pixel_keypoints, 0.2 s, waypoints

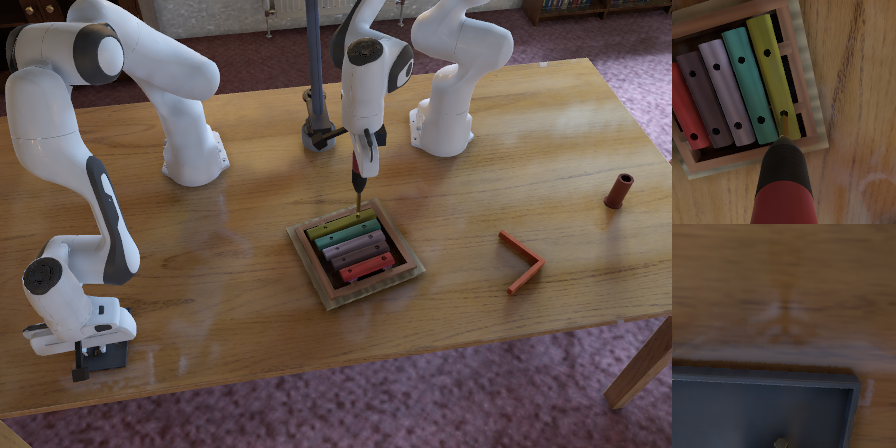R -524 270 1235, 0 64 77, -98 16 -13, 12. L 55 -148 1288, 0 64 77, -16 -76 63, 35. Camera 1137, 0 -64 -77

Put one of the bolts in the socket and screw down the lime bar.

L525342503521394501526414505
